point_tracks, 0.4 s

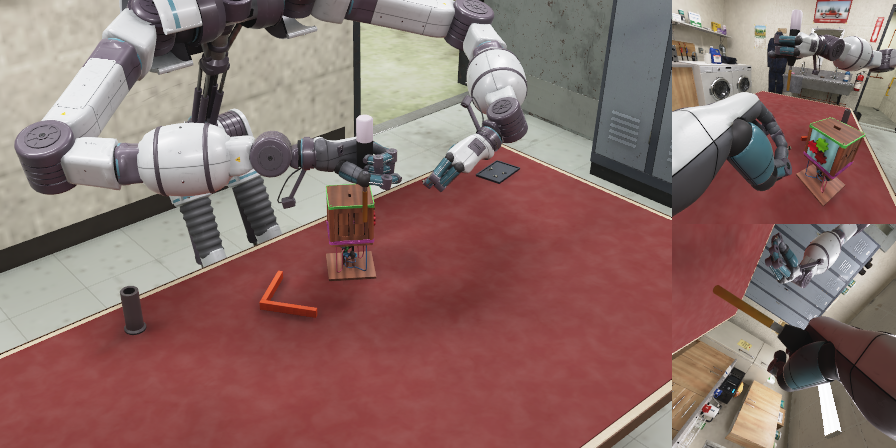R 121 -100 1710, 81 30 -51, 59 -42 69, 0, tips 47 75 129, 29 48 84, 8 48 83. L 210 -86 2038, -68 65 34, 23 -25 94, 0, tips 25 -50 133, 28 -65 136, 9 -54 86. Base. Camera 1180, -2 -86 -51
0: (346.9, 154.8, 1.770)
1: (394.5, 173.1, 1.703)
2: (400.1, 169.3, 1.716)
3: (0.047, 0.075, 0.129)
4: (0.029, 0.048, 0.084)
5: (0.008, 0.048, 0.083)
10: (464.0, 150.7, 1.998)
11: (426.7, 185.0, 2.048)
12: (425.6, 186.9, 2.029)
13: (0.025, -0.050, 0.133)
14: (0.028, -0.065, 0.136)
15: (0.009, -0.054, 0.086)
base: (0.000, 0.000, 0.000)

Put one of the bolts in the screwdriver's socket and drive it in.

0: (346.8, 154.0, 1.770)
1: (394.5, 172.7, 1.703)
2: (400.0, 168.8, 1.717)
3: (0.046, 0.079, 0.127)
4: (0.030, 0.055, 0.073)
5: (0.008, 0.055, 0.072)
10: (456.4, 175.4, 1.971)
11: (411.5, 204.4, 2.001)
12: (412.4, 206.9, 1.982)
13: (0.025, -0.053, 0.131)
14: (0.029, -0.062, 0.134)
15: (0.009, -0.054, 0.085)
